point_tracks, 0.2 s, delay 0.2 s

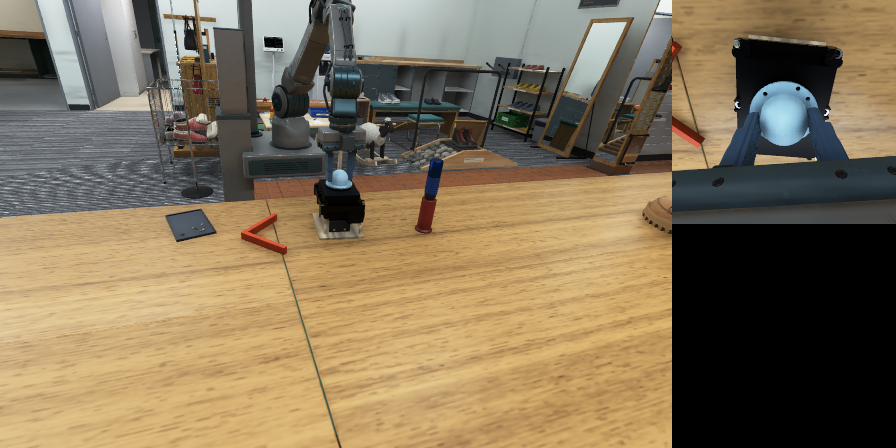R 9 -125 898, -5 88 47, 93 -13 34, 45. Base. Camera 458, 6 -88 -47
0: (341.4, 127.7, 0.841)
1: (326.7, 175.6, 0.887)
2: (350.0, 173.6, 0.909)
base: (0.000, 0.000, 0.000)

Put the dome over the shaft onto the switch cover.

0: (341.0, 128.3, 0.843)
1: (327.7, 175.9, 0.890)
2: (348.3, 174.1, 0.909)
